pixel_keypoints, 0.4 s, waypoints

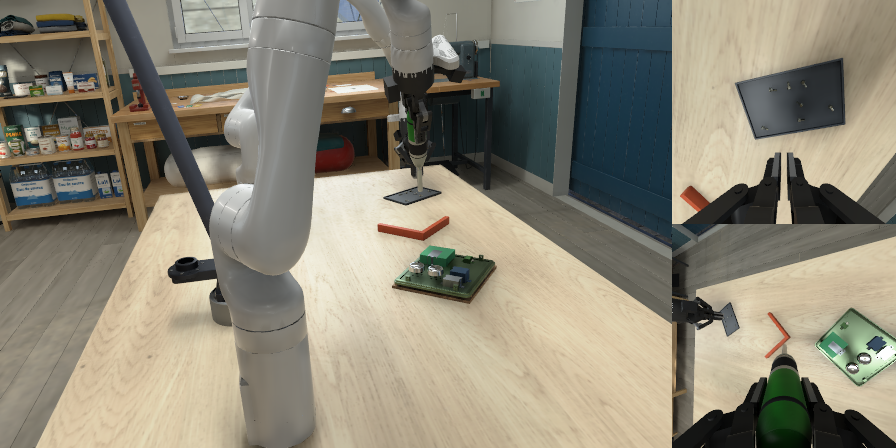R 160 -194 1092, 16 66 74, 21 71 -67, 37. L 231 -156 1573, 10 98 18, 91 -17 39, 6. Camera 1265, -7 -94 -34

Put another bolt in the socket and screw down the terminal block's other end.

R576275500576342497582363503 L576363530580421544574425534
